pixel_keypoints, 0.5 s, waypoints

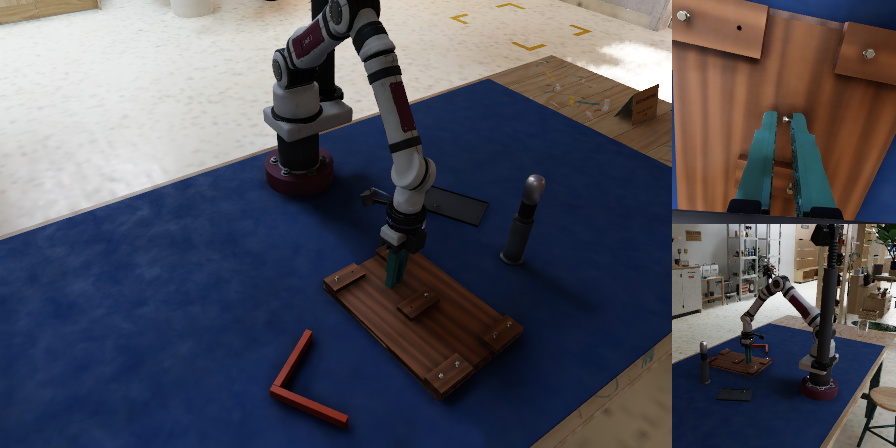R 112 105 969, -5 78 63, 72 -40 56, 12. Camera 741, 1 -76 -65

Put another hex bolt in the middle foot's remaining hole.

R564502486549579490561567489
